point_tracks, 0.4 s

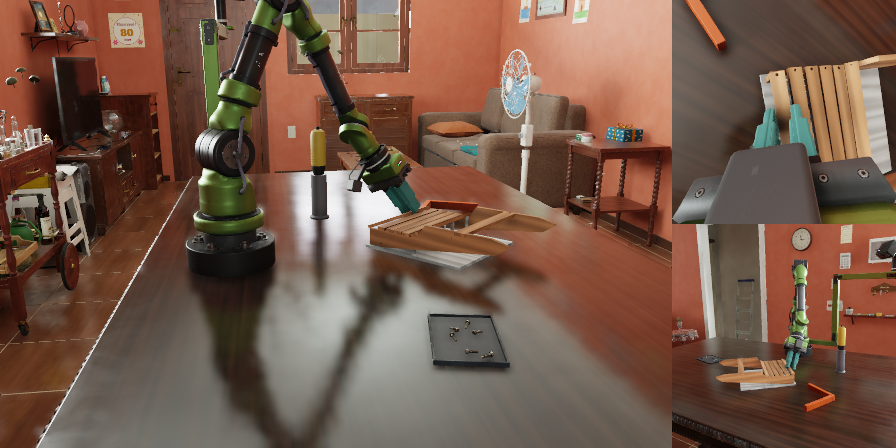R 165 -38 1340, 58 75 32, 67 -21 -71, 17. Camera 382, -2 -96 -27
0: (378.8, 164.0, 1.301)
1: (402.5, 207.7, 1.353)
2: (415.0, 203.9, 1.327)

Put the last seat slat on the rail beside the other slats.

0: (379.2, 164.5, 1.301)
1: (400.4, 209.0, 1.358)
2: (417.9, 203.6, 1.321)
